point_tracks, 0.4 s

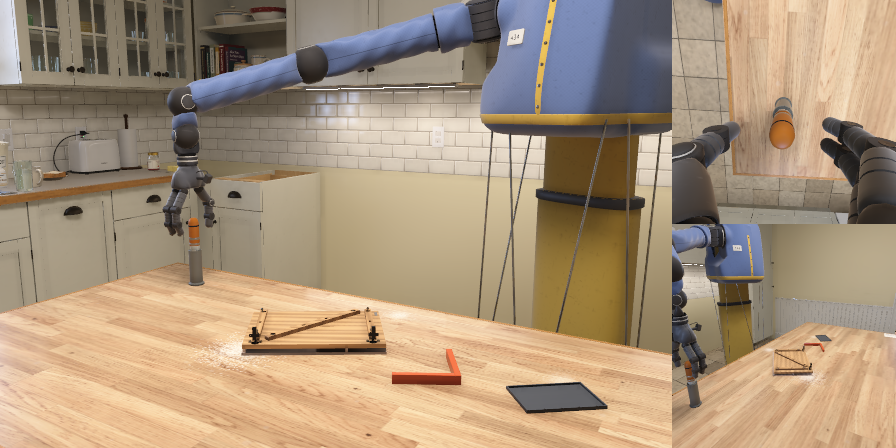R -429 3 1807, 2 98 18, -54 17 -83, 108, tips 0 -70 177, 15 60 178, -15 62 178. Base. Camera 523, 0 -98 -19
0: (188.1, 183.8, 1.785)
1: (206.2, 220.5, 1.860)
2: (174.5, 227.7, 1.754)
3: (0.000, -0.070, 0.177)
4: (0.015, 0.060, 0.178)
5: (-0.015, 0.062, 0.178)
base: (0.000, 0.000, 0.000)

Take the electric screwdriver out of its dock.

0: (188.8, 190.4, 1.789)
1: (203.7, 227.5, 1.853)
2: (178.4, 233.5, 1.768)
3: (0.000, -0.056, 0.177)
4: (0.015, 0.048, 0.178)
5: (-0.015, 0.050, 0.178)
